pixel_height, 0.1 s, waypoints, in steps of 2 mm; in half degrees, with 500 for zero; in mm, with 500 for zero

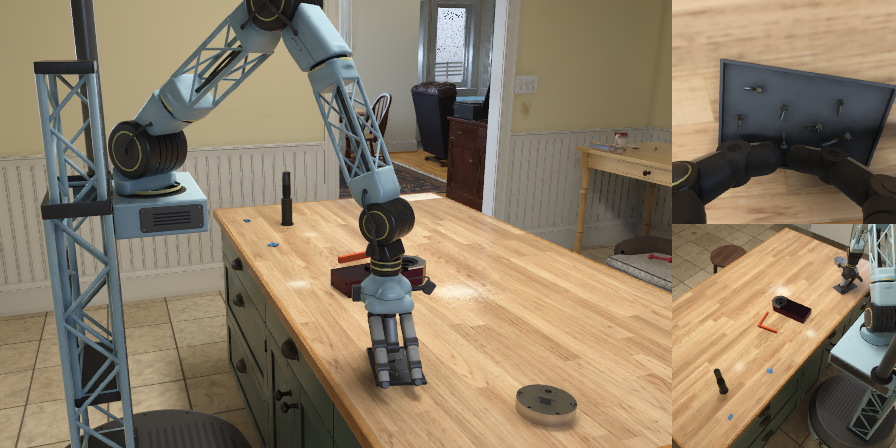R 96 582 1133, 0 100 0, 17 0 -98, 4, tips 0 -15 158, 30 124 157, 0 13 160, -30 125 157. Camera 1362, 0 26 96, 100 0 0

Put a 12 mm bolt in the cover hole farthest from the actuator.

R383359384500500500501t500500500i500500500m500500500r500501500
